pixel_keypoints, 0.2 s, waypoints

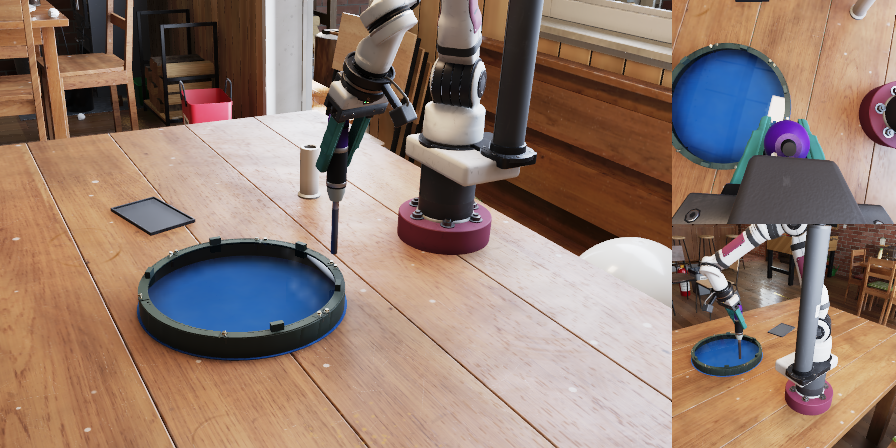R -3 -94 1112, -28 67 68, 81 -22 55, 30. Camera 585, 3 -91 -41

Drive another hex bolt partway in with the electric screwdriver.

R520317464488417472498413458
